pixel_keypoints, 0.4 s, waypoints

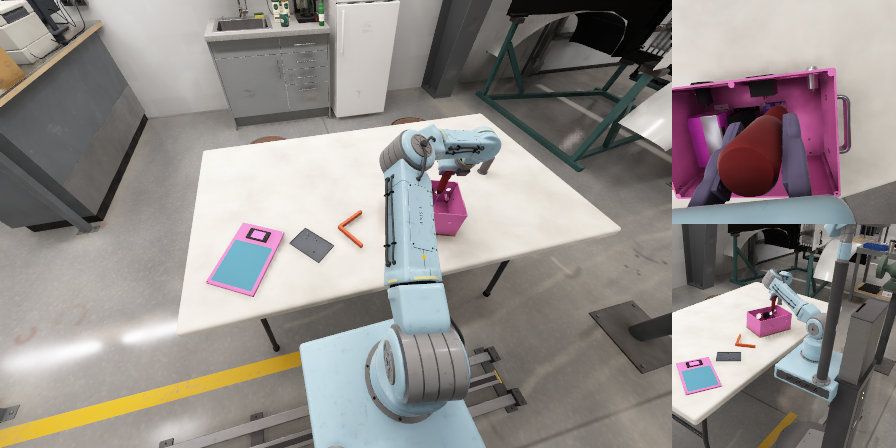R 430 -192 922, 0 22 98, 100 3 -1, 34. Base. Camera 1566, 0 -63 -78

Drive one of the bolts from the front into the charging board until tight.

R632397503612421503618421503
